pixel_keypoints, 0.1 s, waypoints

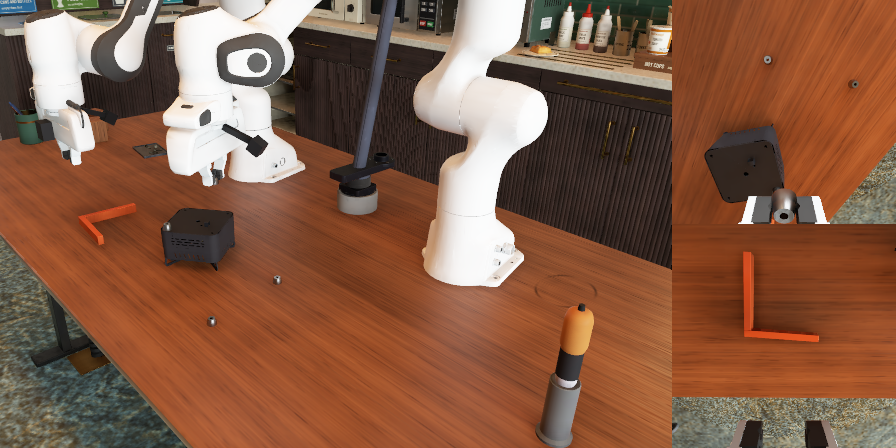R -555 -143 1262, -1 90 43, 68 33 -66, 28. L -221 -88 1087, 0 90 43, -35 40 -84, 16. Camera 1368, 1 -90 -43

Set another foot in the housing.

R226312501232393500241401500 L368356539370453540377444535
